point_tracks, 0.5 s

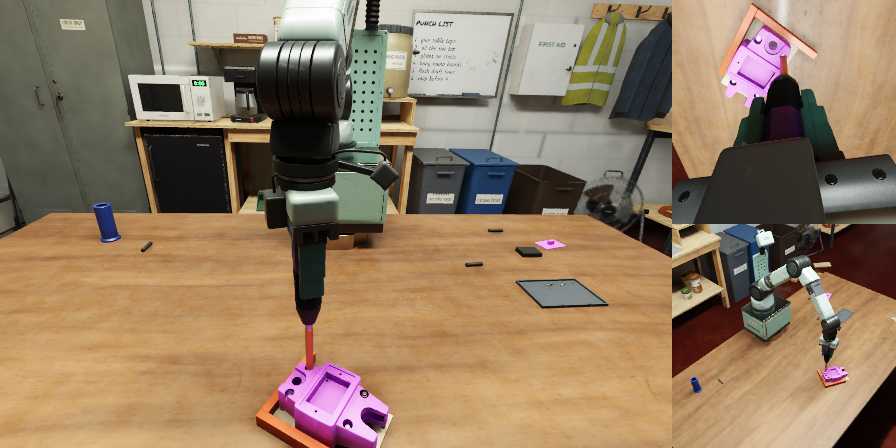R -35 67 412, -2 91 41, -29 -39 87, 32. Camera 1187, 3 -91 -41
0: (305.2, 184.3, 0.363)
1: (311.7, 288.9, 0.389)
2: (302.7, 266.3, 0.434)

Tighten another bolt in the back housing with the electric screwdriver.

0: (305.6, 188.1, 0.365)
1: (309.0, 284.3, 0.405)
2: (305.5, 275.5, 0.423)
